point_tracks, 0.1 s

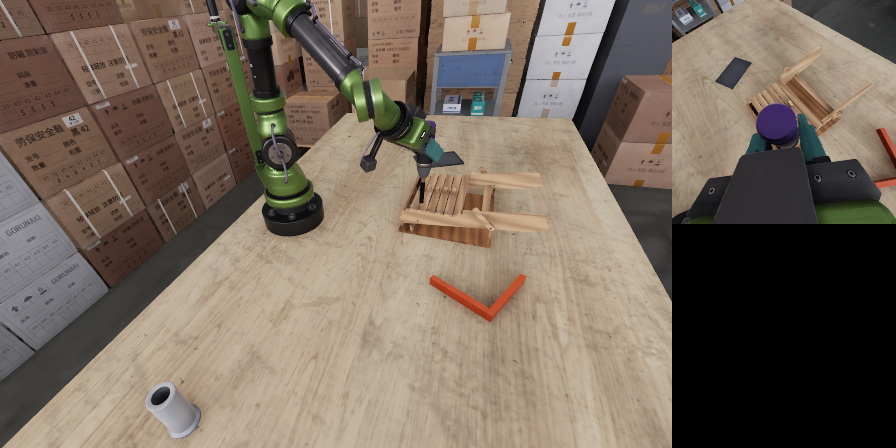R 195 -157 660, 65 20 73, 61 43 -66, 38. Camera 504, -10 -80 -60
0: (397.8, 125.5, 0.572)
1: (415.4, 145.9, 0.679)
2: (437.5, 153.4, 0.640)

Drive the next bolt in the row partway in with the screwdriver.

0: (397.8, 125.3, 0.571)
1: (422.4, 148.1, 0.666)
2: (430.0, 150.7, 0.652)
